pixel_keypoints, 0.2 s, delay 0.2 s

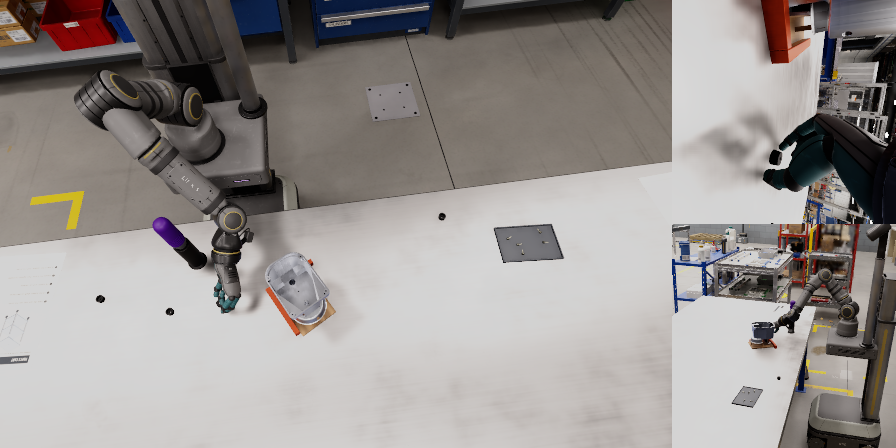R -277 186 884, -54 64 54, 49 77 -42, 20, tips 12 17 104, 13 62 106, 5 37 62. Base. Camera 870, -4 -46 -89

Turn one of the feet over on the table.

R404573501381607499386623503t500505500i500493500m500500500
